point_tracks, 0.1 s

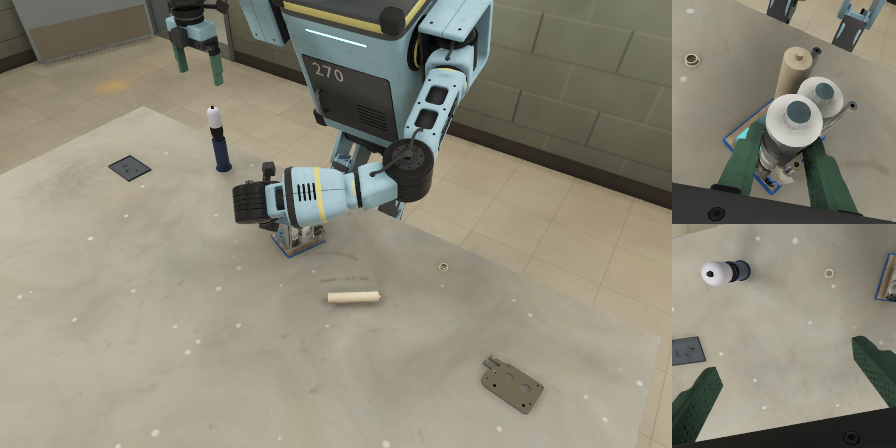R -321 -357 1119, 0 74 68, 81 39 -43, 110. L -112 -24 1118, 25 7 97, 93 25 -26, 34. Base. Camera 853, 0 -74 -67
0: (188.8, 20.0, 1.038)
1: (180.9, 65.3, 1.147)
2: (218.9, 79.3, 1.091)
10: (268.0, 207.8, 1.002)
11: (298.1, 215.9, 1.111)
12: (277.2, 210.2, 1.125)
base: (0.000, 0.000, 0.000)

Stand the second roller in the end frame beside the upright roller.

0: (188.9, 19.9, 1.038)
1: (181.0, 65.2, 1.147)
2: (219.0, 79.3, 1.091)
10: (268.2, 207.5, 1.005)
11: (296.6, 214.8, 1.115)
12: (279.6, 210.3, 1.127)
